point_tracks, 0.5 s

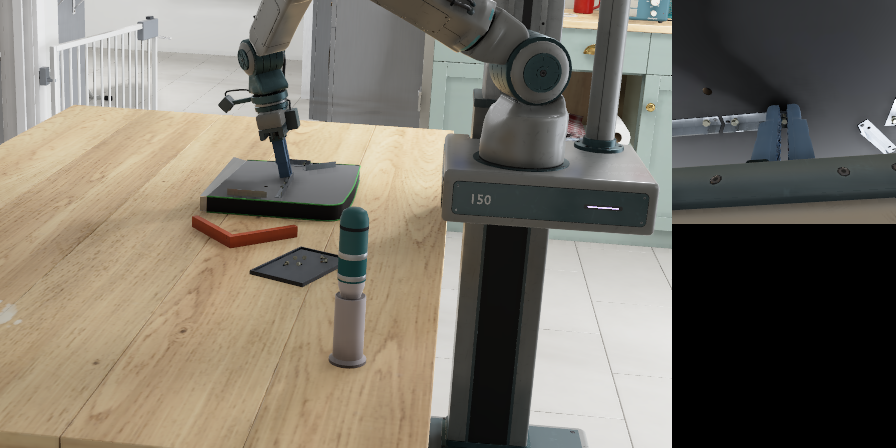R -98 -103 2146, 19 95 26, 12 -29 95, 6. Base. Camera 581, 4 -96 -29
0: (271.3, 108.1, 2.115)
1: (282.9, 170.7, 2.134)
2: (285.1, 167.4, 2.158)
base: (0.000, 0.000, 0.000)

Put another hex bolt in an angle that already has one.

0: (270.3, 109.9, 2.114)
1: (281.7, 173.4, 2.127)
2: (285.2, 167.9, 2.166)
